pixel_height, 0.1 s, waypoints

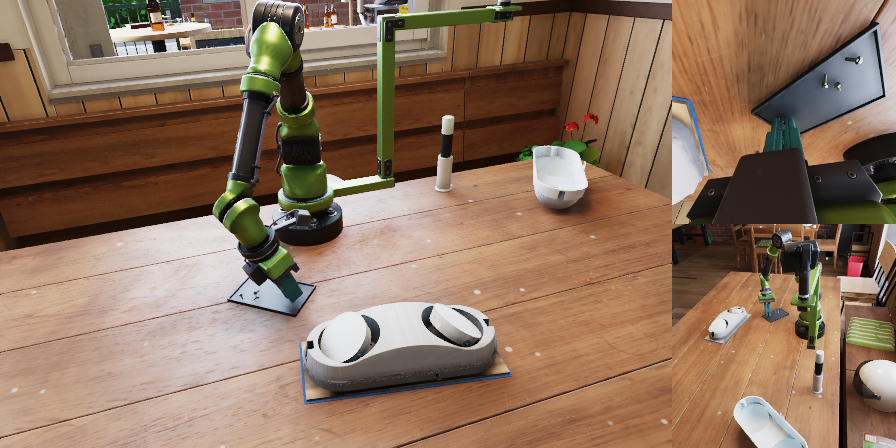R -108 529 697, 30 93 23, -63 1 78, 6. Camera 556, -2 49 87, 100 5 0

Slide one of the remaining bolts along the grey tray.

R291292023500500500499
